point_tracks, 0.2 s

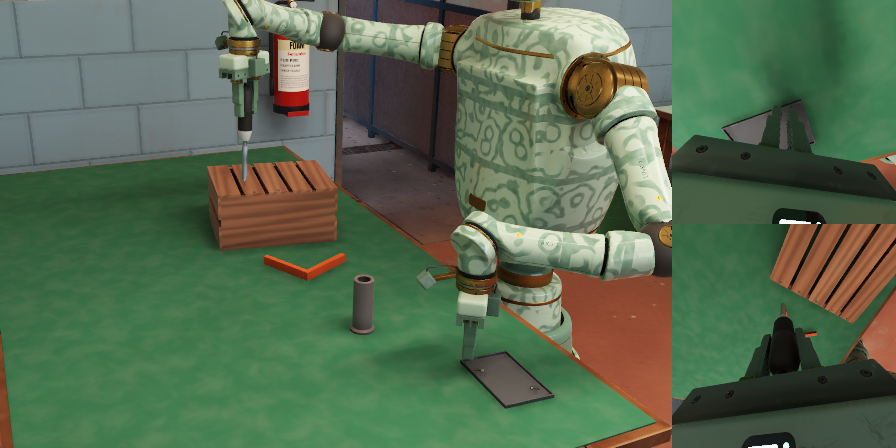R -195 -248 1666, -2 93 37, 58 -29 76, 31. L 231 218 1341, -2 93 38, 23 -36 90, 11. Base. Camera 741, 2 -93 -37
0: (243.4, 52.4, 1.622)
1: (236.8, 110.6, 1.647)
2: (252.6, 106.5, 1.686)
10: (473.6, 286.4, 1.296)
11: (468.4, 343.7, 1.355)
12: (467.1, 352.6, 1.327)
base: (0.000, 0.000, 0.000)

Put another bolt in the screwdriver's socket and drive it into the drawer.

0: (233.9, 51.8, 1.642)
1: (232.1, 108.0, 1.679)
2: (238.4, 106.4, 1.694)
10: (473.8, 288.7, 1.298)
11: (468.6, 346.0, 1.357)
12: (467.2, 354.9, 1.329)
